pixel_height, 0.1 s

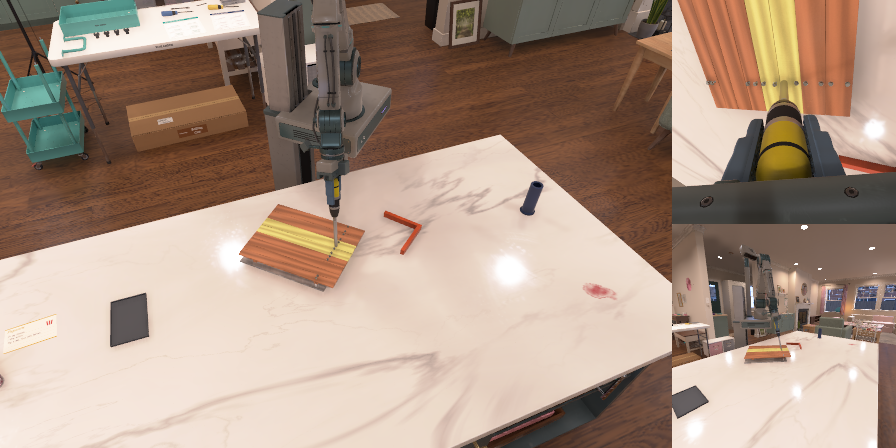R -17 861 975, 2 94 -35, 42 31 85, 32. Base. Camera 1047, -1 70 71, 100 1 0

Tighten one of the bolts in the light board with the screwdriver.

R332196188497501499490 B500500500
